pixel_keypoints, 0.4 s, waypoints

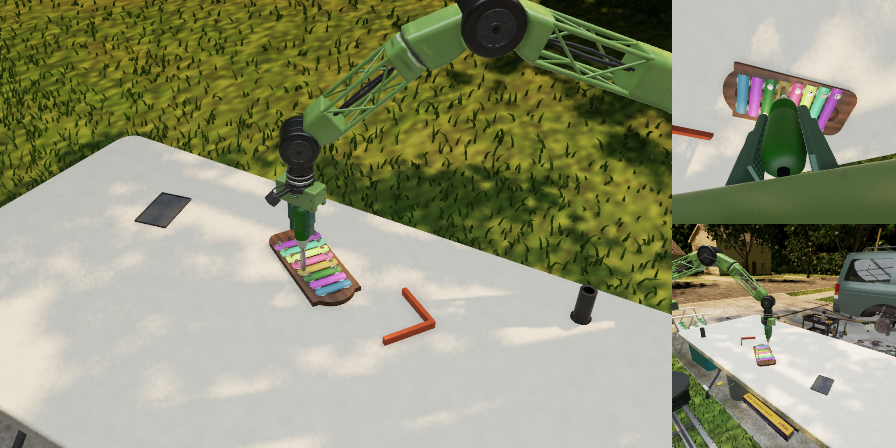R -80 17 1642, 0 81 59, -83 -33 45, 36. Base. Camera 1123, 1 -81 -59

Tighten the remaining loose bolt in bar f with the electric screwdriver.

R464444498472511500458502496 B501500500
